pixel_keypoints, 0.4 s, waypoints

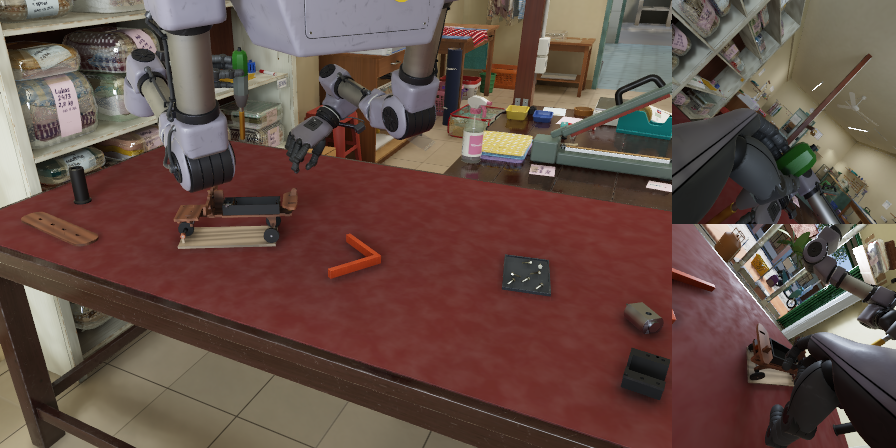R -91 -137 1450, -36 84 39, -52 17 -84, 31, tips 15 15 111, 24 78 111, 5 44 74, -11 40 66, -27 38 59. L -222 -349 1280, 99 -4 16, 16 60 -78, 27, tips 15 -24 125, 22 -66 125, 5 -67 125, -12 -66 121, -31 -61 109. Base. Camera 1391, -1 -90 -43

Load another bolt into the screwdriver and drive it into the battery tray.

R515355501500411505496417518t500516498i499487498m500500500r500500499l500500500 L347267500402272505401263496t505467488i499519493m500508497r498503499l498500500 B500500500
